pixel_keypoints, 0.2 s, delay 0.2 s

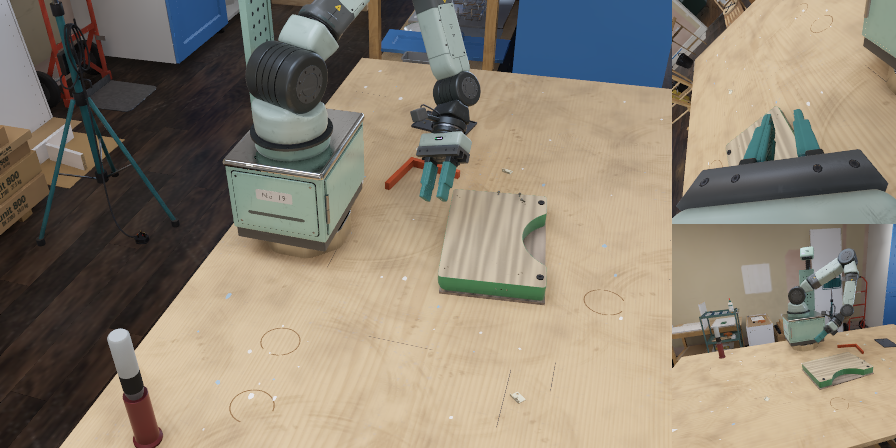R 193 -59 1498, -24 94 -25, -77 -2 64, 28. Camera 1749, -5 -81 -58

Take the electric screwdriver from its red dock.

R588387436572476446557472459
